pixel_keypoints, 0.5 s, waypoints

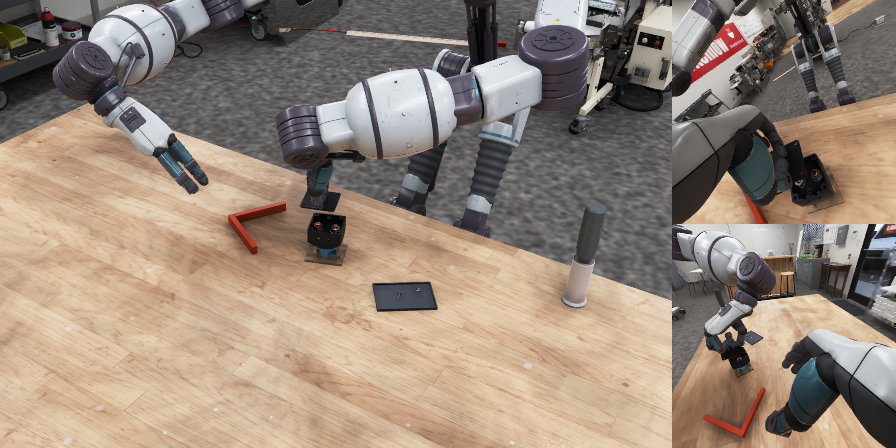R -285 -109 1475, 42 54 73, 51 53 -68, 84, tips 21 6 154, 30 110 155, 6 110 154. L -33 -49 1531, -2 78 63, -6 63 -77, 0, tips 24 -47 133, 29 -68 136, 9 -56 79. Base. Camera 1699, 3 -83 -56

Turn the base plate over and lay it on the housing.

R307331540305395526330429527t500500500i500500500m500500500 L483388501482468501483459501t501495497i501507496m500500500 B500500500
